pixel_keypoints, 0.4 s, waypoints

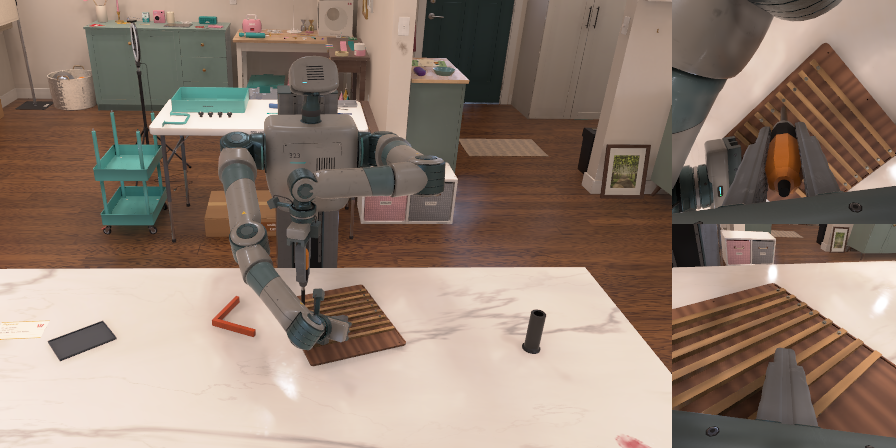R 19 267 1655, 35 5 93, 91 21 -36, 0. L -89 134 1603, -2 89 45, 24 -43 87, 27. Base. Camera 1775, 3 -89 -45

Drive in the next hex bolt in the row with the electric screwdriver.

R490650501503642501509645501 L464514502466568499462579505 B500500500
